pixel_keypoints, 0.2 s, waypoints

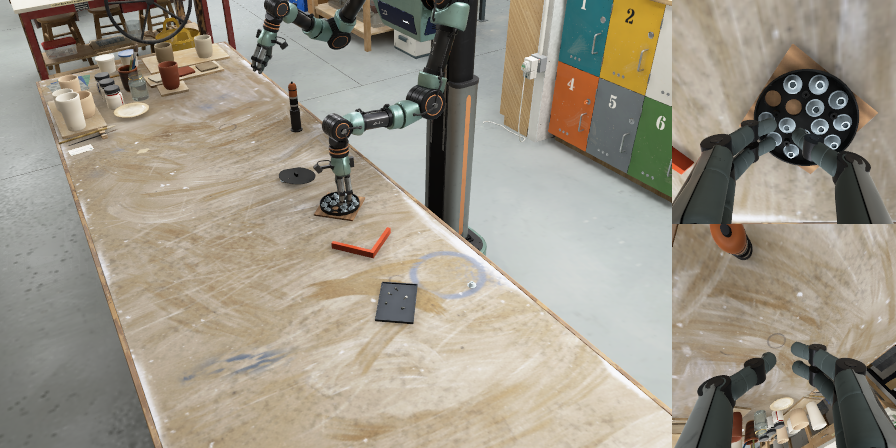R -284 -583 2375, -31 82 48, -38 35 -86, 16, tips 0 -17 146, 12 16 147, -12 16 147. L 22 -81 1986, 8 87 49, -24 -46 85, 17, tips 0 18 146, 12 -16 146, -12 -16 146. Base. Camera 1108, -6 -82 -57

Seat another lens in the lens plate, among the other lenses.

R432220500427265502420267498t500500500i500499500m500500500 L506402491508451490509458494t500500500i500499500m500501500 B500499500
